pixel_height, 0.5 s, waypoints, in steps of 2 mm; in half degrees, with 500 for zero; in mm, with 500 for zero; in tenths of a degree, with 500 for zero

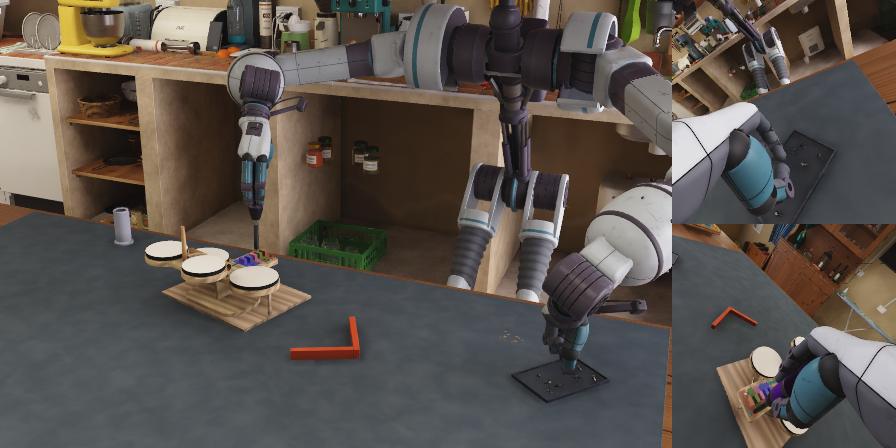R -173 577 1642, -5 100 -3, -10 -3 -99, 24, tips 22 36 153, 33 79 154, 9 82 154. L 415 758 1229, 4 100 3, -3 3 -100, 0, tips 24 -45 133, 27 -72 136, 9 -54 93. Base. Camera 1547, 0 37 93, 100 0 0

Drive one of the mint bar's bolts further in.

R257194485500500500485t501524492i499492498m499486495 L562365394i500500500m500499499 B500500500
